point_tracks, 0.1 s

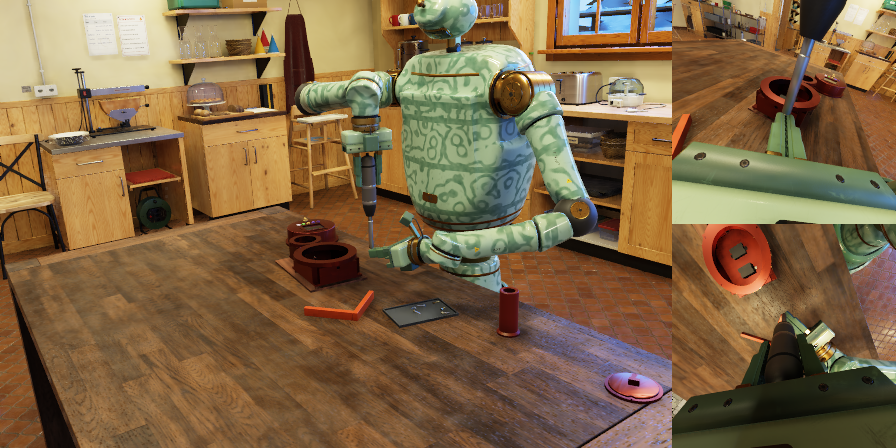R 77 -104 1456, 6 96 29, 97 -12 21, 36. L 96 70 1500, -72 7 69, 66 -26 71, 1. Base. Camera 615, -6 -96 -29
0: (365.2, 129.3, 1.422)
1: (356.1, 180.8, 1.450)
2: (378.5, 178.3, 1.462)
10: (413.6, 249.7, 1.417)
11: (376.7, 250.4, 1.507)
12: (371.5, 252.9, 1.492)
base: (0.000, 0.000, 0.000)

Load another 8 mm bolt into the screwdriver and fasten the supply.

0: (365.5, 129.3, 1.421)
1: (358.2, 180.5, 1.452)
2: (376.5, 178.5, 1.461)
10: (413.8, 249.7, 1.417)
11: (376.8, 250.3, 1.507)
12: (371.7, 252.7, 1.492)
